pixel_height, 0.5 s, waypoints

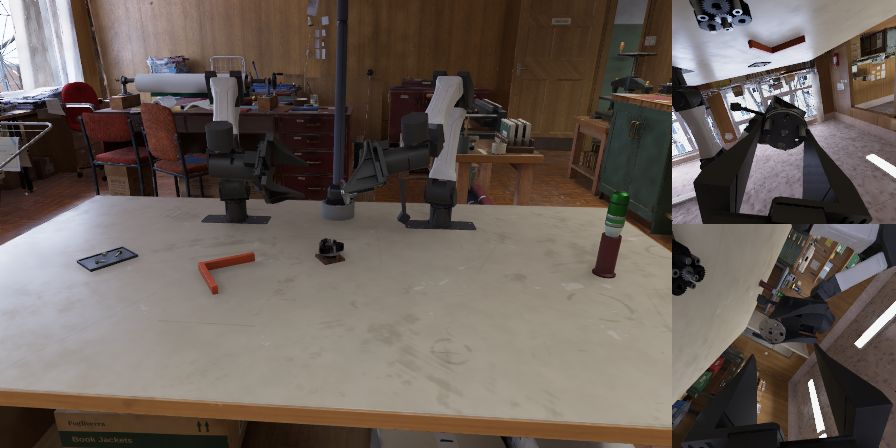R -78 276 1039, 100 4 -9, 9 -75 66, 75. L 26 296 1011, -97 18 -16, 8 -41 -91, 56. Camera 476, 0 35 94, 100 0 0

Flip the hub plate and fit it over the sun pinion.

R301178203494495498500 L333184192472522511490
